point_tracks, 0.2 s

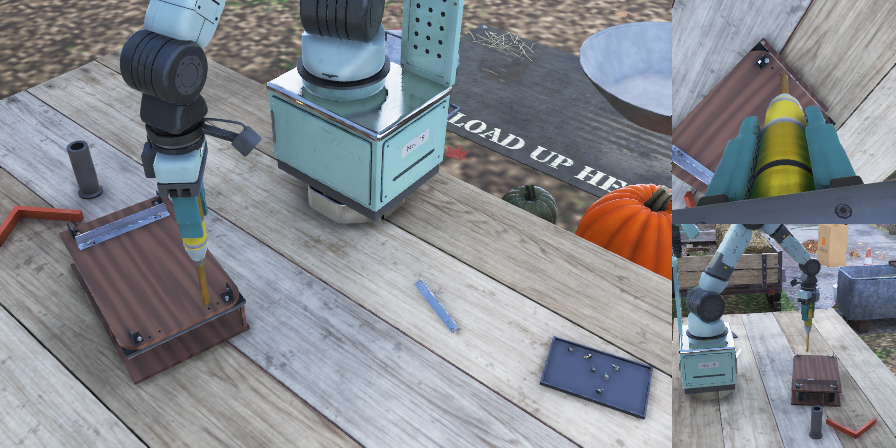R -189 -8 944, 2 76 65, 2 65 -76, 35. Camera 871, -1 -75 -66
0: (178.1, 142.0, 0.866)
1: (195.2, 203.9, 0.965)
2: (189.9, 230.6, 0.924)

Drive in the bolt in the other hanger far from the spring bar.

0: (193.5, 140.4, 0.877)
1: (207.7, 209.7, 0.963)
2: (206.0, 219.4, 0.948)
